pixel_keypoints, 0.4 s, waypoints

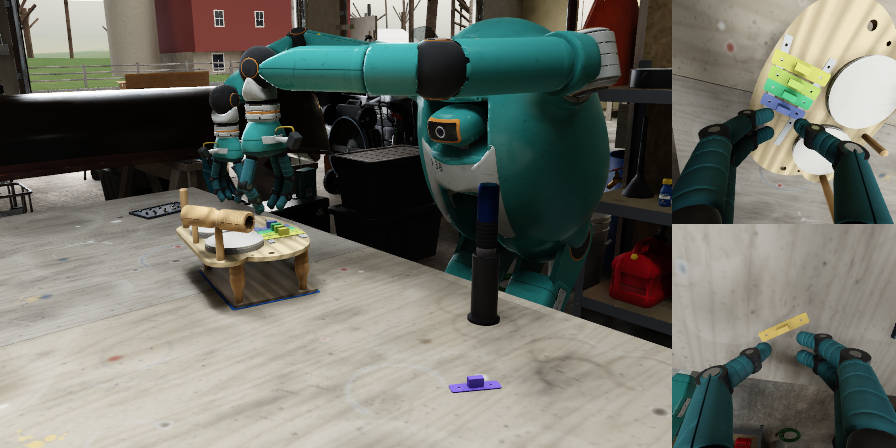R -261 -71 1507, 2 96 27, -77 -15 62, 27, tips 0 -23 146, 12 22 147, -12 22 147. L -122 -37 1079, 2 96 26, -66 21 -72, 21, tips 0 20 146, 12 -19 146, -12 -18 146. Base. Camera 383, -3 -96 -26

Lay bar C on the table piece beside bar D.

R392387501400460502390456499t500500500i500500500m500499500 L429367495423471494443464497t500501500i500500500m500499500
